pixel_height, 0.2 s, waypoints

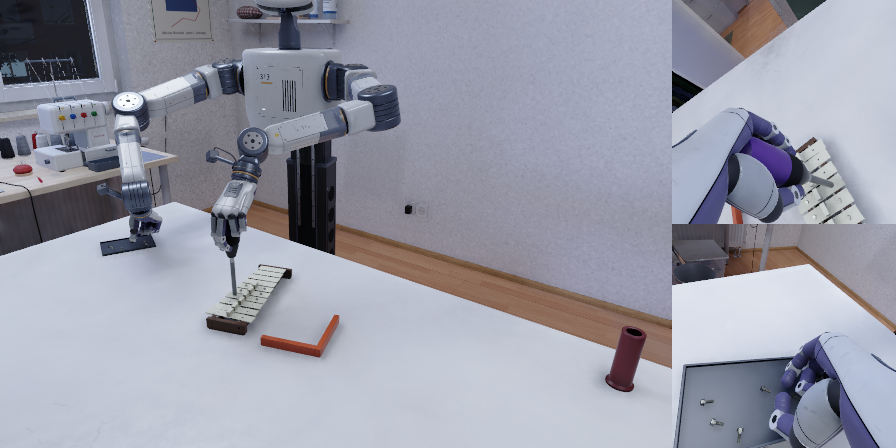R -597 601 1330, -32 95 3, 8 0 100, 0, tips 17 36 106, 19 58 108, 6 44 74, -10 40 66, -21 39 59. L -232 447 980, 2 100 1, 36 -1 93, 27, tips 16 -23 124, 23 -65 125, 7 -65 125, -10 -44 56, -22 -42 51. Base. Camera 617, 0 38 93, 100 -1 0

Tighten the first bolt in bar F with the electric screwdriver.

R136238017500500500499t500500500i499500500m500500500r500499500l500500499 L230241170500509500485t503465487i498516494m499513495r500500500l500500501 B500500500
